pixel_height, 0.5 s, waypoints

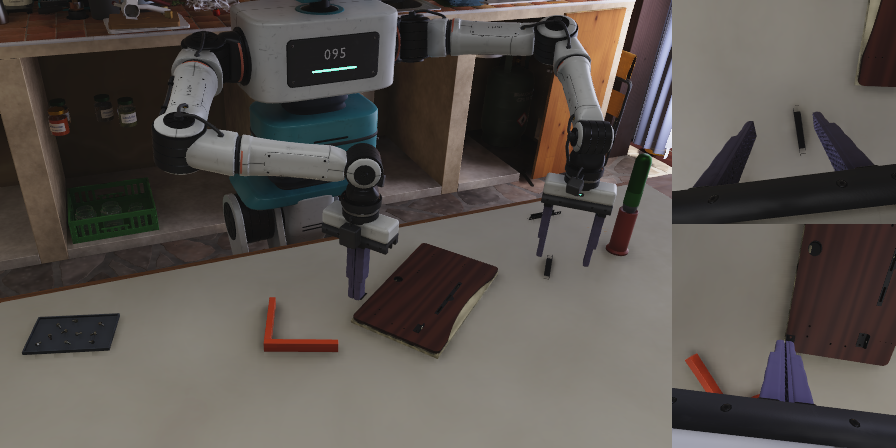R 52 710 932, -1 100 1, 85 1 -52, 1. L 482 712 1069, 0 100 0, -93 0 37, 80. Base. Camera 774, 1 52 85, 100 -2 0

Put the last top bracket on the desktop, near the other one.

R371300044499500499503 L562253062 B499500500
